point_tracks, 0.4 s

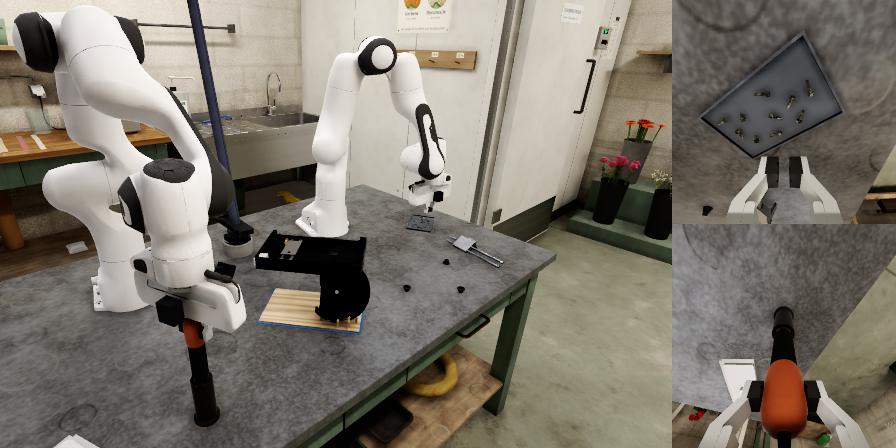R -241 178 679, -2 91 41, 91 19 -37, 34. L 369 -59 1586, 0 93 37, 81 -22 54, 9. Camera 649, 2 -91 -41
0: (183.8, 266.1, 0.630)
1: (181.0, 322.9, 0.689)
2: (205.9, 332.0, 0.669)
10: (430.5, 178.7, 1.541)
11: (430.2, 207.3, 1.594)
12: (425.3, 208.7, 1.578)

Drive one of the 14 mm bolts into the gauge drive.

0: (183.7, 265.9, 0.630)
1: (188.6, 325.7, 0.682)
2: (197.7, 329.0, 0.675)
10: (427.6, 180.2, 1.552)
11: (428.3, 209.2, 1.597)
12: (421.6, 209.7, 1.590)
